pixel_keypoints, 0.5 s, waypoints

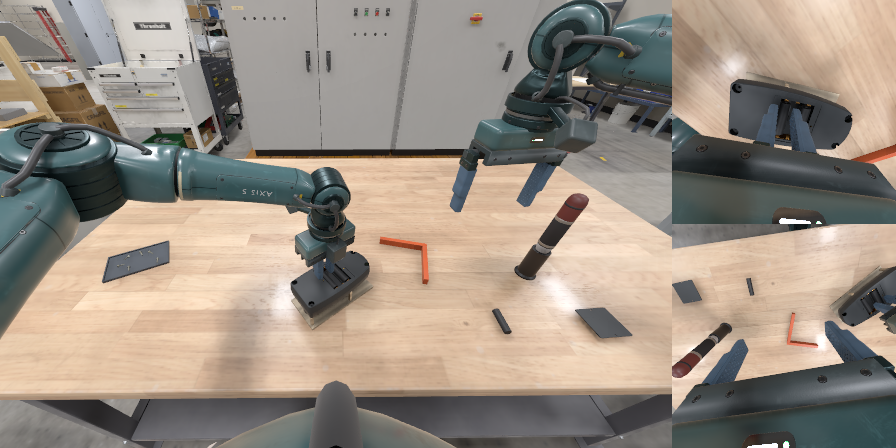R 251 -38 397, 0 78 63, -99 8 -10, 108. L -26 100 538, -6 73 68, 79 -38 48, 19. Base. Head 0 39. Camera 1265, 0 -78 -63

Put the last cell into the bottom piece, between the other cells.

R704388522687491511645496525 L483482443489541453474554452 B500500500 E496500
